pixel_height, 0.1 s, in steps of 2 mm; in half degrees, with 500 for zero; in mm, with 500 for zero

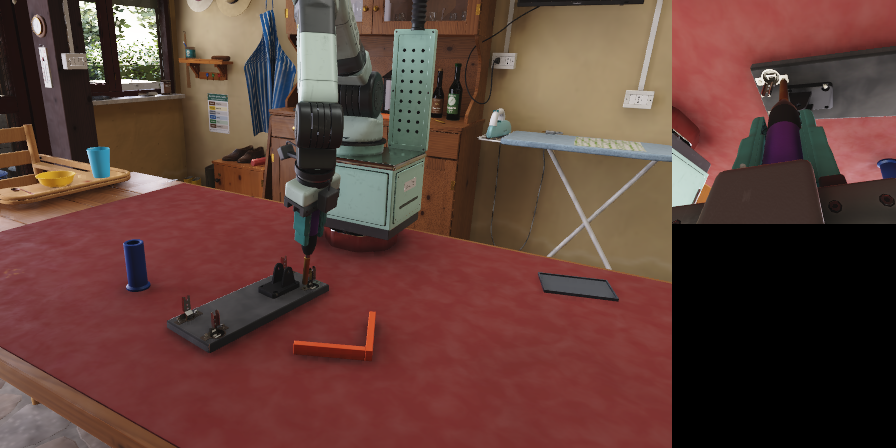R -43 322 873, -8 94 32, -65 20 -74, 30. Camera 1240, 1 33 94, 100 -2 0

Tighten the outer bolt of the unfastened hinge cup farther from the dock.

R308224465492500498471
